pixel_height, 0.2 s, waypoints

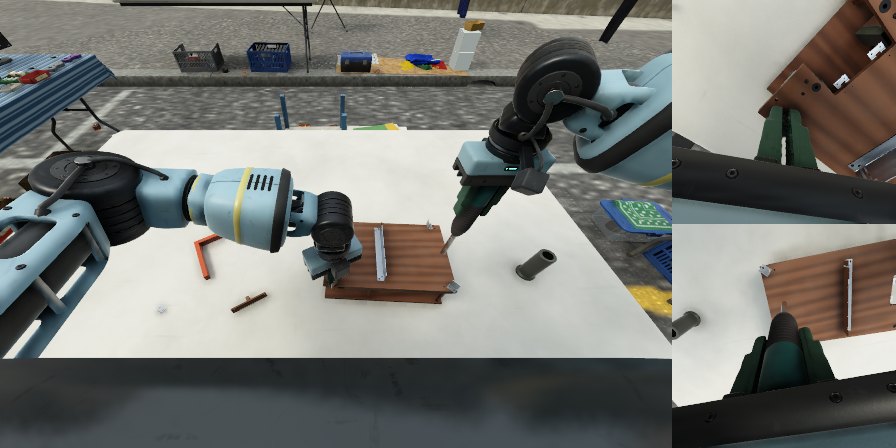R 243 320 289, 1 100 -1, -100 1 0, 32. L -7 515 250, -1 100 -1, 89 1 45, 6. Base. Camera 609, 0 78 62, 100 0 0

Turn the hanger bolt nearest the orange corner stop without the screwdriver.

R471207291500500500468 L332275096500519500494 B500500500
